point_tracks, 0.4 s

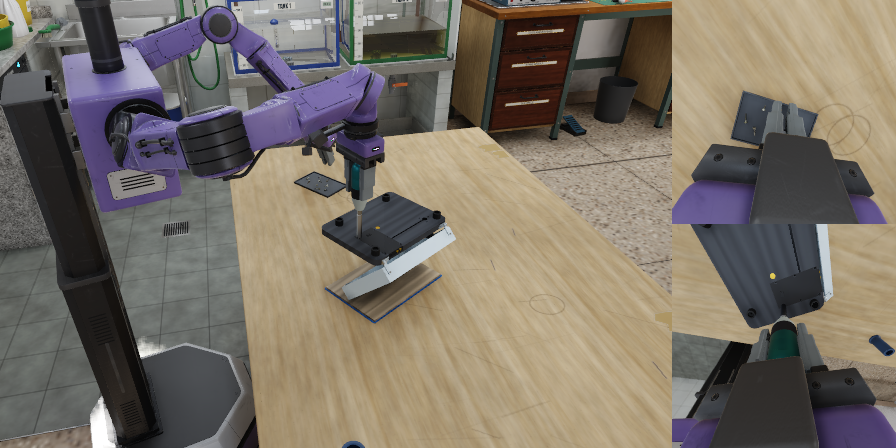R 48 -71 1087, 1 84 54, 58 44 -69, 36. L -24 -204 1690, 24 58 78, 83 29 -47, 9. Base. Camera 827, -1 -84 -55
0: (359.2, 133.5, 1.022)
1: (350.1, 182.8, 1.106)
2: (366.8, 193.6, 1.068)
10: (317.5, 131.8, 1.597)
11: (331.1, 159.8, 1.684)
12: (323.7, 157.7, 1.697)
base: (0.000, 0.000, 0.000)

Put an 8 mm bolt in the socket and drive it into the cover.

0: (359.2, 133.6, 1.022)
1: (351.5, 183.9, 1.103)
2: (365.2, 192.7, 1.071)
10: (317.5, 131.8, 1.597)
11: (331.2, 159.8, 1.683)
12: (323.6, 157.7, 1.697)
